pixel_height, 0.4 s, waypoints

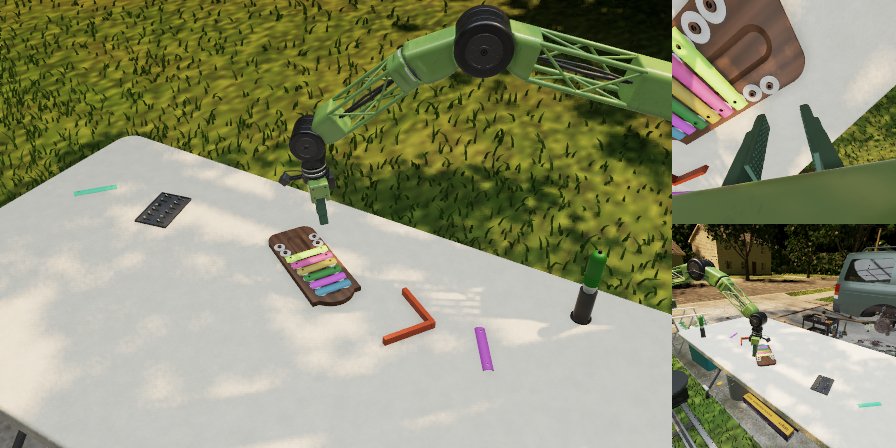R -26 1057 1477, 13 99 2, -18 0 98, 40. Base. Camera 1123, 1 59 81, 100 -1 0

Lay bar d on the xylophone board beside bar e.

R322216066500500500500 B565462508
